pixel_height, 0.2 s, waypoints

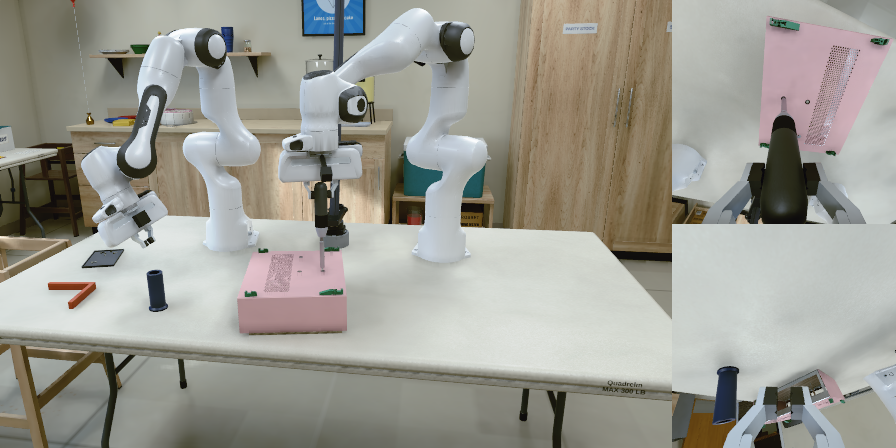R -542 493 1465, 46 89 -4, 53 -24 81, 11. L -41 316 1290, 0 100 0, -98 0 -17, 32. Camera 617, 0 29 96, 100 1 0

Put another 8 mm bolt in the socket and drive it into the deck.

R136240115504505508501 L320192302500500500468
